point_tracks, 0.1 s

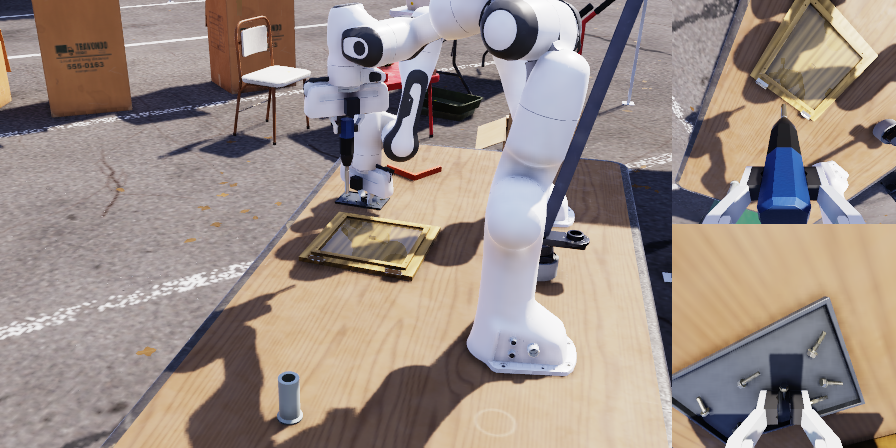R 92 -77 2246, 0 90 43, 65 32 -69, 9. L 26 -231 1748, 1 91 42, 96 -13 25, 32. Camera 901, 0 -90 -43
0: (365.8, 161.0, 2.194)
1: (361.8, 196.5, 2.255)
2: (368.3, 199.3, 2.236)
10: (345.6, 76.5, 1.697)
11: (356.2, 125.3, 1.755)
12: (335.3, 127.3, 1.742)

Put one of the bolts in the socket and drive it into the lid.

0: (365.8, 161.4, 2.195)
1: (361.8, 196.8, 2.256)
2: (368.3, 199.7, 2.236)
10: (350.1, 68.8, 1.740)
11: (354.0, 117.2, 1.794)
12: (345.9, 117.7, 1.791)
